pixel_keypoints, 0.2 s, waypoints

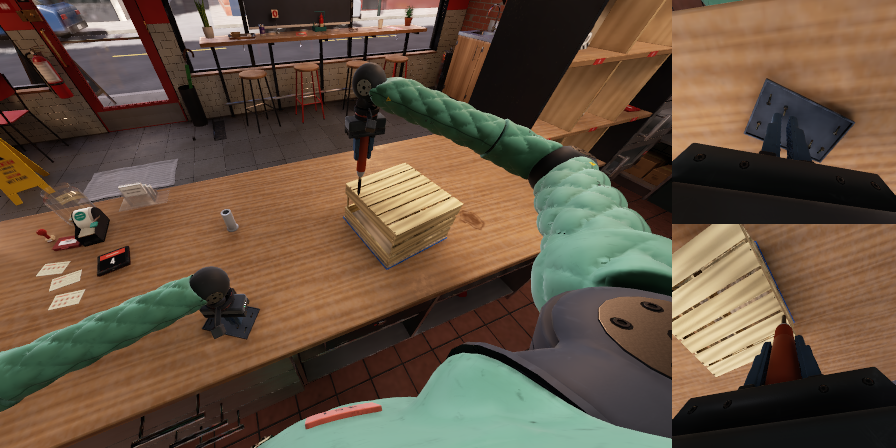R 85 -221 774, -1 69 73, -96 20 -20, 31. L -302 290 728, 0 69 72, -100 2 -2, 9. Base. Head -21 46. Camera 1523, 0 -69 -72

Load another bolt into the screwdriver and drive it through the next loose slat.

R528340502530395500519398503 L386614500393641500406641500 B500500500
